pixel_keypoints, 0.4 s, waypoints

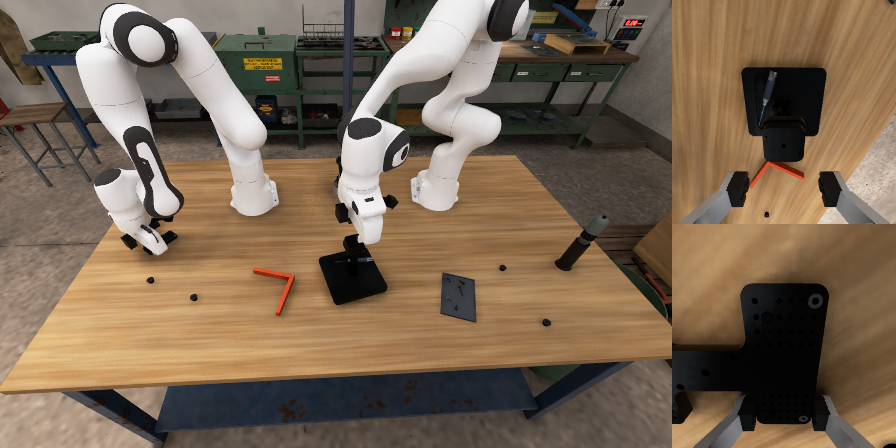R -615 77 1002, -2 73 69, 83 39 -39, 43. L 52 10 799, -2 73 69, 32 65 -68, 59. Camera 770, 1 -72 -69

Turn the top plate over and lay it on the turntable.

R298490482310524484319535485 L522450500524519500513490500
